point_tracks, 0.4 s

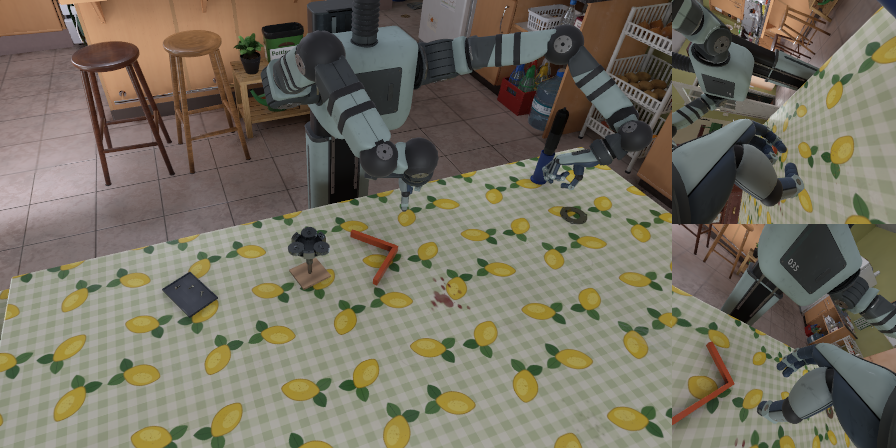R 152 -58 1037, -1 72 69, 21 -67 71, 45, tips 12 10 105, 20 67 105, 6 67 105, -8 34 55. L 553 -94 1198, -27 86 44, 87 41 -26, 9, tips 14 -24 90, 15 -55 91, 5 -37 63, -8 -34 55. Base. Camera 882, 1 -74 -68
0: (411.5, 151.0, 0.954)
1: (403.3, 206.2, 1.014)
2: (406.4, 187.3, 1.060)
3: (0.012, 0.010, 0.105)
4: (0.020, 0.067, 0.105)
5: (0.006, 0.067, 0.105)
6: (-0.008, 0.034, 0.055)
10: (578.2, 141.4, 1.145)
11: (560.2, 188.0, 1.195)
12: (548.8, 183.5, 1.202)
13: (0.014, -0.024, 0.090)
14: (0.015, -0.055, 0.091)
15: (0.005, -0.037, 0.063)
16: (-0.008, -0.034, 0.055)
base: (0.000, 0.000, 0.000)

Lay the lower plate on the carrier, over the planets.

0: (411.6, 151.1, 0.954)
1: (403.4, 206.2, 1.014)
2: (406.4, 187.3, 1.060)
3: (0.012, 0.011, 0.105)
10: (585.9, 153.3, 1.190)
11: (570.9, 195.3, 1.256)
12: (560.6, 190.1, 1.271)
13: (0.015, -0.024, 0.091)
14: (0.014, -0.055, 0.091)
